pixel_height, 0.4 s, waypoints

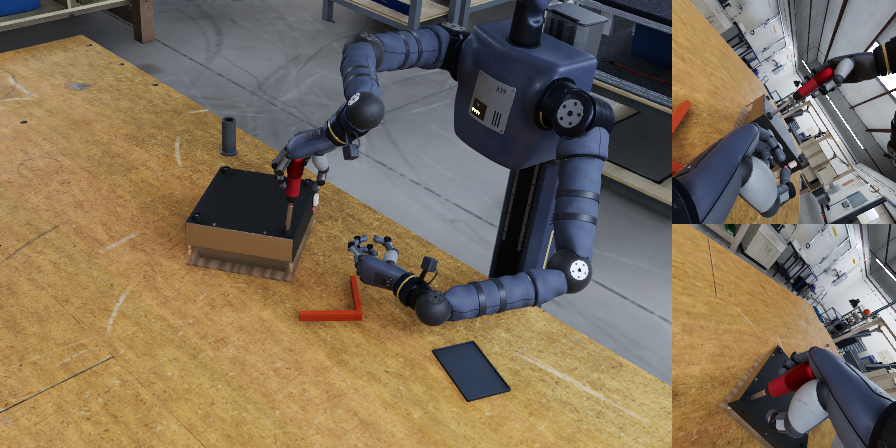R -17 895 1507, -8 98 18, -99 -9 5, 52, tips 15 14 124, 24 80 125, 6 80 125, -10 40 66, -21 39 59. L 138 1020 1511, -12 -17 98, 99 0 12, 3, tips 18 -34 106, 18 -60 108, 6 -43 74, -10 -40 66, -21 -39 60. Base. Camera 1152, 4 55 84, 100 -6 0

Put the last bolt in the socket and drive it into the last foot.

R299182256496529505501t500500500i500500500m500500500l499500499 L369235132i500500500m500500499r500500500l500500499 B500500500
